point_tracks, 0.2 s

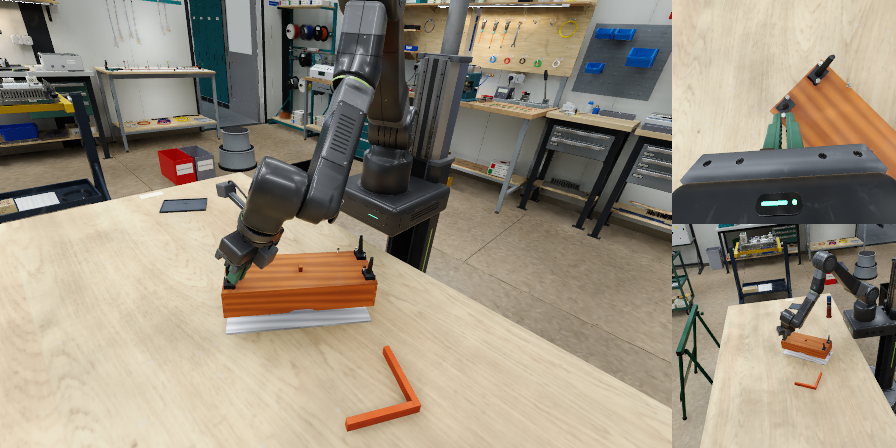R -186 95 636, -44 67 60, 49 -39 78, 6. Base. Camera 552, 7 -88 -48
0: (254.6, 232.1, 0.564)
1: (230.8, 277.4, 0.626)
2: (240.8, 270.4, 0.646)
base: (0.000, 0.000, 0.000)

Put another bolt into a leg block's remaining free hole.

0: (253.3, 233.6, 0.565)
1: (230.9, 277.9, 0.629)
2: (238.6, 272.5, 0.645)
